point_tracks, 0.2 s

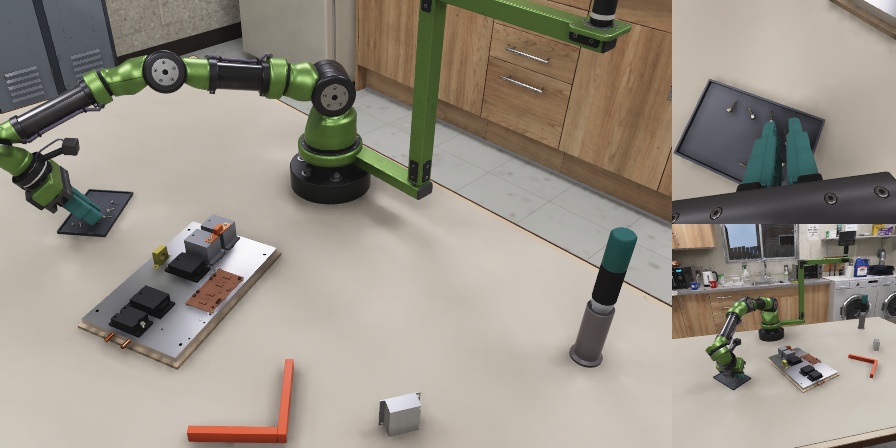R -467 -19 1263, 52 53 67, 40 54 -74, 12. Camera 757, 0 -81 -59
0: (39.5, 176.6, 1.183)
1: (89.9, 208.7, 1.275)
2: (91.9, 217.5, 1.251)

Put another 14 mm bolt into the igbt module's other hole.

0: (40.4, 179.4, 1.186)
1: (90.6, 211.2, 1.278)
2: (92.6, 220.1, 1.254)
